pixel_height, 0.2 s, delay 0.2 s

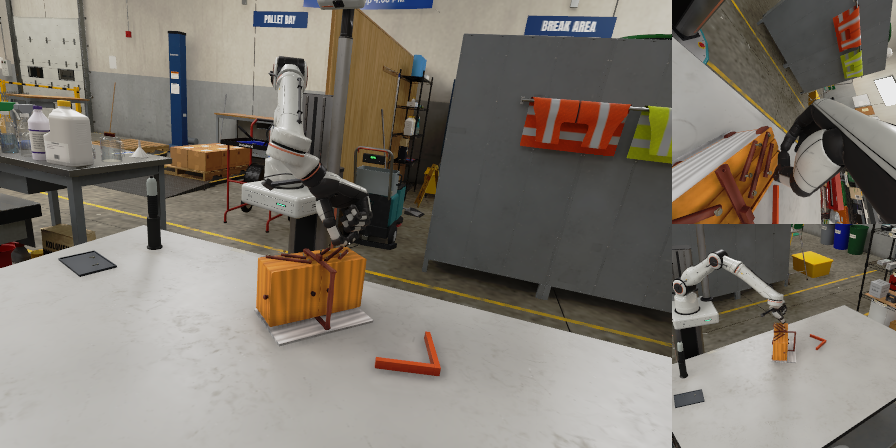R 67 333 902, 38 88 -29, 61 0 80, 0, tips 24 55 154, 26 76 156, 9 62 101, -14 57 89, -30 56 81. Base. Camera 503, 3 30 95, 100 -10 0

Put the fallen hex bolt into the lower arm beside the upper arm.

R349247162500500500500t500501500i500499500m500500501r500500500l500500500 B500500500
